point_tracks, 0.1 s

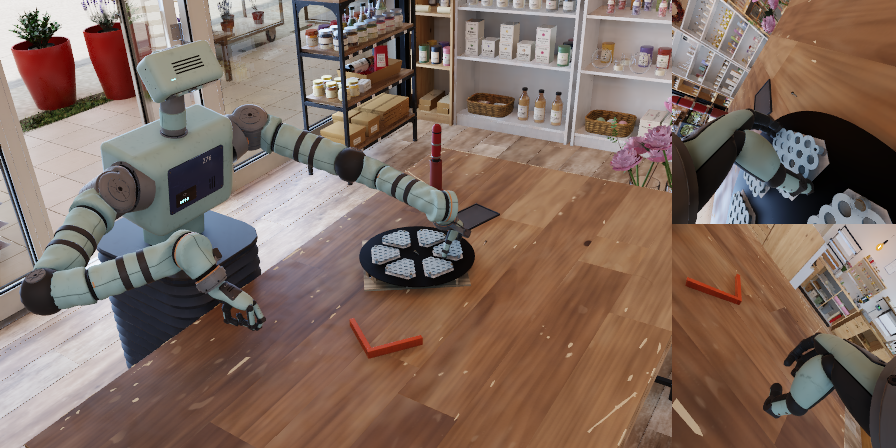R -188 217 1422, 7 87 48, 89 16 -42, 18, tips 14 18 91, 14 60 92, 5 36 62. L 310 64 1855, -6 84 55, -51 45 -74, 67, tips 12 2 105, 18 -76 105, 4 -79 105. Base. Camera 1007, -7 -87 -48
0: (235.9, 279.3, 1.365)
1: (236.4, 325.7, 1.430)
2: (251.8, 329.7, 1.414)
3: (0.014, 0.018, 0.091)
4: (0.014, 0.060, 0.092)
5: (0.005, 0.036, 0.062)
10: (456.7, 208.9, 1.789)
11: (443.5, 254.3, 1.823)
12: (456.0, 239.1, 1.886)
13: (0.012, 0.002, 0.105)
14: (0.018, -0.076, 0.105)
15: (0.004, -0.079, 0.105)
base: (0.000, 0.000, 0.000)

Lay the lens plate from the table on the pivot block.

0: (236.0, 279.3, 1.365)
1: (236.4, 325.8, 1.430)
2: (251.9, 329.8, 1.414)
3: (0.013, 0.018, 0.091)
5: (0.005, 0.036, 0.063)
10: (456.8, 209.1, 1.788)
11: (444.7, 253.1, 1.827)
12: (455.0, 240.6, 1.880)
13: (0.012, -0.002, 0.105)
14: (0.017, -0.074, 0.105)
15: (0.003, -0.079, 0.105)
